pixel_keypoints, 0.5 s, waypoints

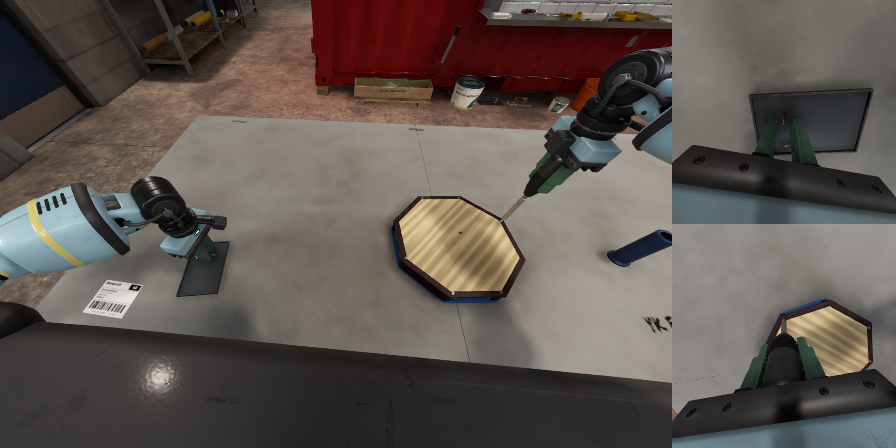R 461 -97 502, 1 59 81, -8 81 -58, 36. L -338 78 595, 0 59 81, -20 79 -58, 19. Base. Head 5 54. Camera 542, 0 -59 -81

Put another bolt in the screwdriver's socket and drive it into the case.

R751361499700429479705439522 L348503500371547509375537491 B500500500
